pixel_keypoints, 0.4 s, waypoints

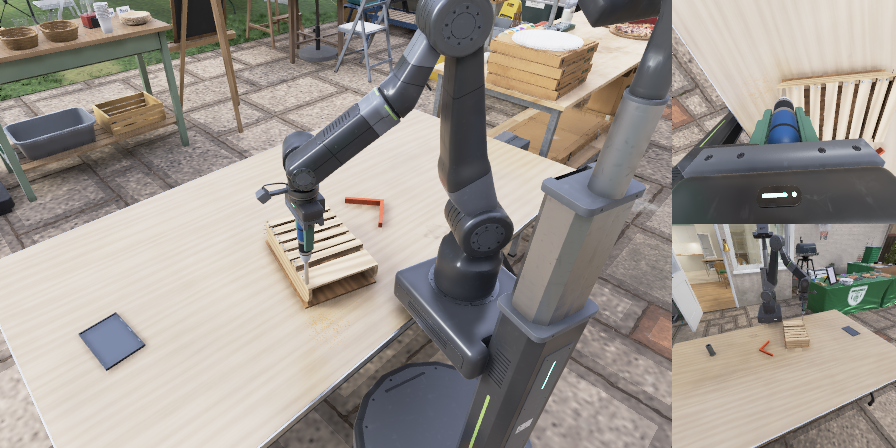R -71 38 1044, -1 80 60, -44 -54 72, 32. Base. Camera 1645, 0 -79 -61

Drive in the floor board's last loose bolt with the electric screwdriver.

R466460502470528513467520492
